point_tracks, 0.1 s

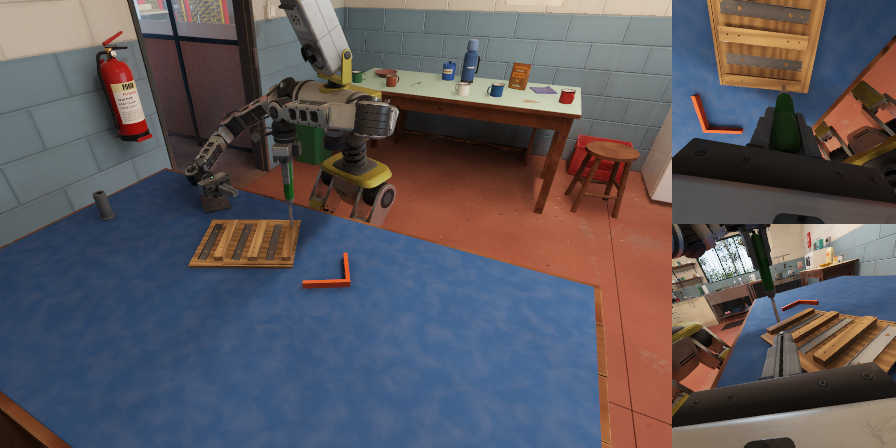R -357 -108 1333, 81 35 -46, -58 45 -68, 2. L -148 -142 1177, 1 84 54, 15 -54 83, 28. Base. Camera 734, -1 -84 -55
0: (209.7, 181.6, 1.389)
1: (234.9, 190.7, 1.340)
2: (230.1, 193.2, 1.326)
10: (283.8, 139.3, 1.112)
11: (288.9, 173.4, 1.196)
12: (285.0, 180.1, 1.157)
base: (0.000, 0.000, 0.000)

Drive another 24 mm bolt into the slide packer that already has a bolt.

0: (209.8, 181.6, 1.389)
1: (234.7, 190.8, 1.340)
2: (230.4, 193.1, 1.326)
10: (283.7, 138.3, 1.110)
11: (287.7, 174.4, 1.183)
12: (286.0, 177.2, 1.167)
